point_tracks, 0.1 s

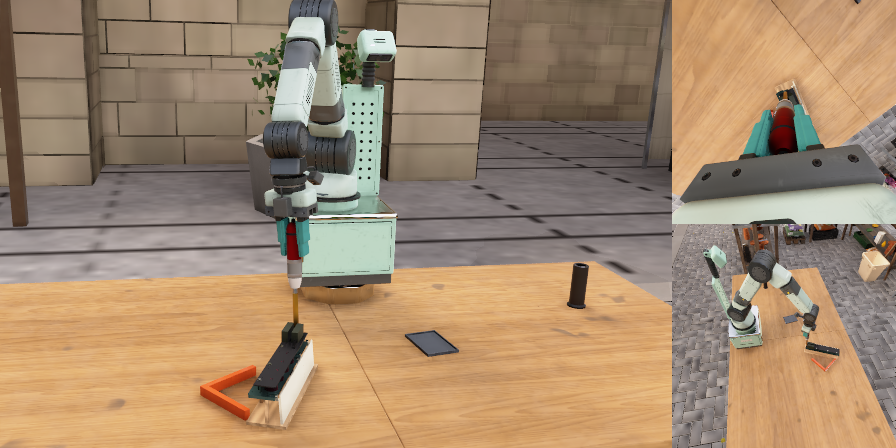R -84 51 1502, 6 97 24, 91 4 -42, 30. Camera 693, 3 -96 -26
0: (289.1, 190.3, 1.473)
1: (283.0, 247.4, 1.512)
2: (304.8, 248.7, 1.491)

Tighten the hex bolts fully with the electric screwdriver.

0: (277.7, 190.8, 1.493)
1: (282.4, 248.1, 1.521)
2: (290.9, 247.9, 1.512)
